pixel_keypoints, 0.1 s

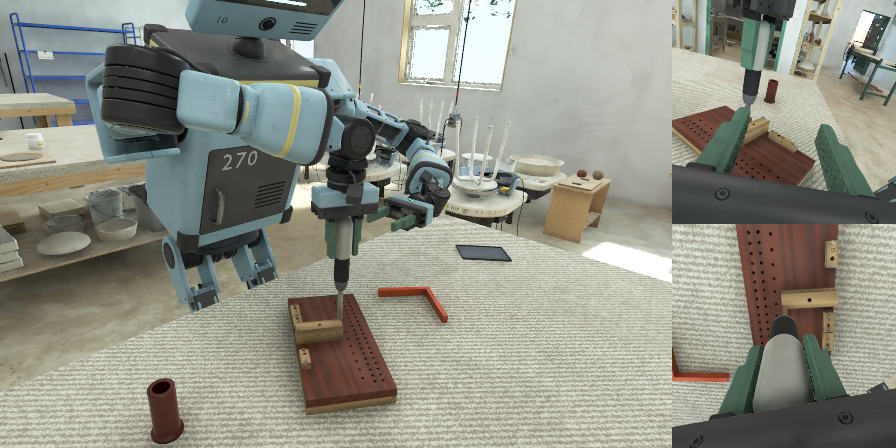R 12 47 760, -3 93 36, -93 11 -35, 35. L 108 -6 931, -70 28 -66, -71 -28 64, 60. Base. Camera 1303, 4 -93 -37

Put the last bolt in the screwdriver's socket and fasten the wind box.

R508447501511538494500539510 L576475500533488500560502500
